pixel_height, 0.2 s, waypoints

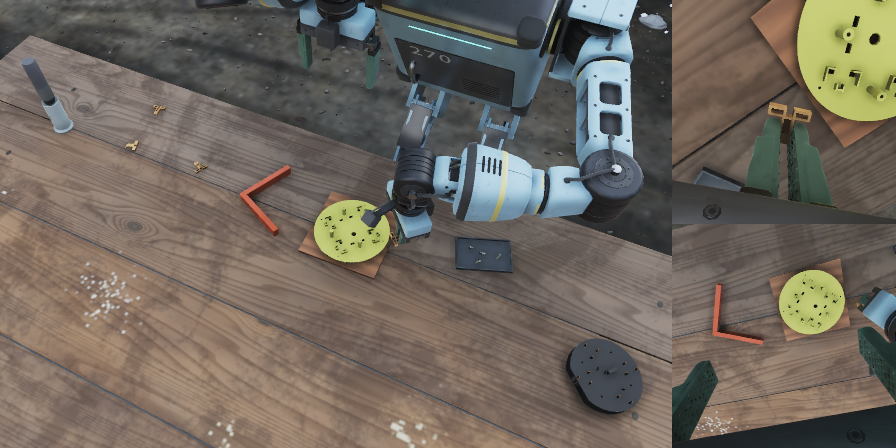R -13 692 814, 0 100 0, 90 0 -44, 110. L 107 993 677, -3 99 9, -28 -10 95, 8. Base. Camera 1068, -2 82 58, 100 3 0

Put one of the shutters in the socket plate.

R338069376500500500500 L376231070501496501492 B500500500
